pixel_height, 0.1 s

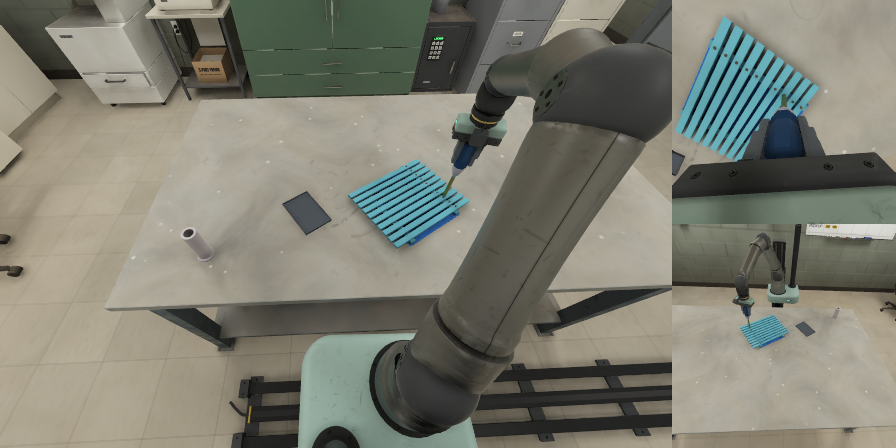R 350 489 561, 0 100 1, 96 1 -28, 33. Base. Camera 670, 0 82 57, 100 0 0

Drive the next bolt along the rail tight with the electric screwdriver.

R462158181500500500490
